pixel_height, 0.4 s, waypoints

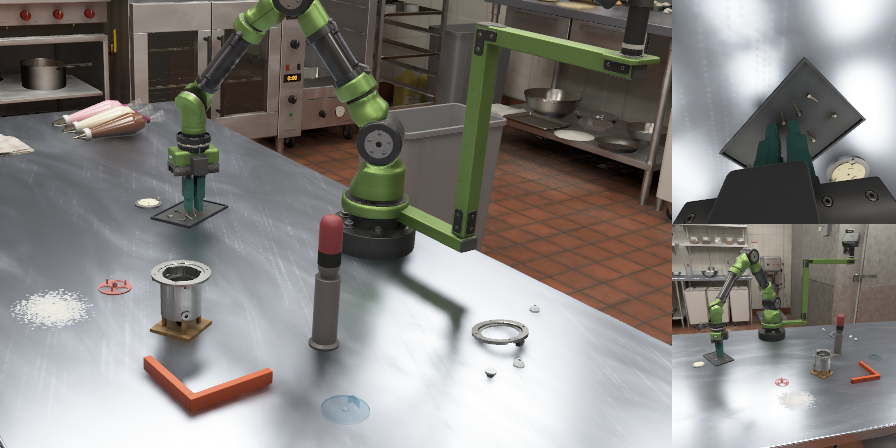R -258 633 1703, 0 100 0, -89 0 -47, 11. Camera 657, 2 36 93, 100 -6 0

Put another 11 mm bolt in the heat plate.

R192208014
